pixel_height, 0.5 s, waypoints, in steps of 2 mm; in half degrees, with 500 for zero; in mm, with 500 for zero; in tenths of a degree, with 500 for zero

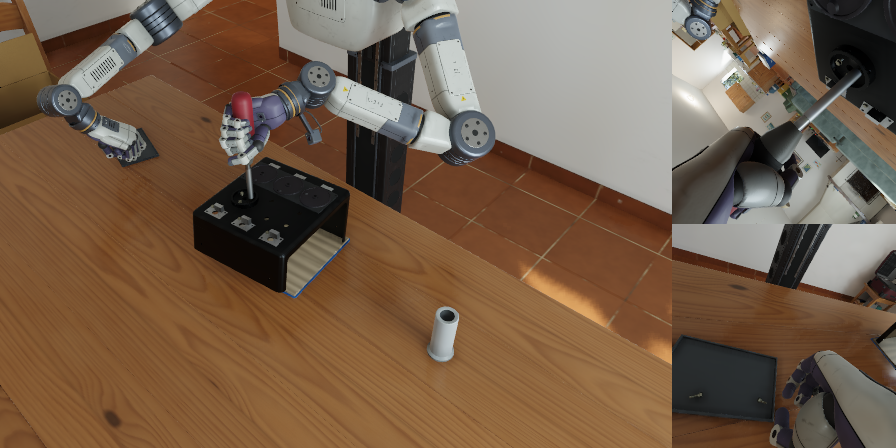R -522 825 1178, -10 98 15, 98 7 21, 4, tips 17 33 107, 18 60 108, 7 43 74, -10 40 66, -21 39 60. L -180 575 826, -21 6 -97, 96 -20 -22, 0, tips 36 -62 104, 19 -34 73, 5 -35 73, -9 -28 70, -21 -27 69. Base. Camera 1611, 0 66 75, 100 0 0

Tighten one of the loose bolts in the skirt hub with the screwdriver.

R125157393i500500500m500500500r500499500l500500500 L232155517500500500500t497489494i502492482m501492477r499486479l498486480 B500500500
